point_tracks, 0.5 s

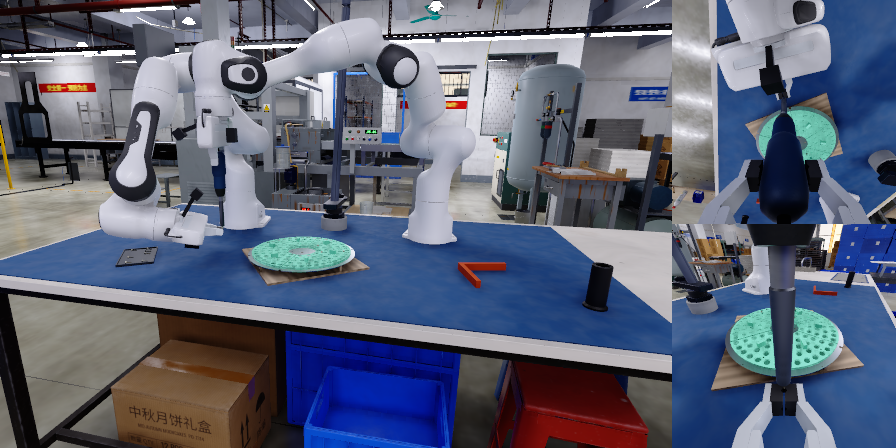R -321 18 1046, 95 11 29, 26 24 -94, 2. L -310 -168 1003, 0 97 24, -3 -24 97, 36. Camera 380, 1 -97 -24
0: (170.4, 224.7, 1.011)
1: (217.7, 228.7, 1.056)
2: (217.5, 230.7, 1.036)
10: (213.3, 111.2, 0.974)
11: (219.5, 158.1, 1.030)
12: (213.7, 159.8, 0.976)

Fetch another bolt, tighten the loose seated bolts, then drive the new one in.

0: (170.4, 224.3, 1.011)
1: (217.8, 228.3, 1.055)
2: (217.5, 230.2, 1.036)
10: (213.4, 114.0, 0.976)
11: (219.1, 160.7, 1.027)
12: (214.3, 162.3, 0.982)
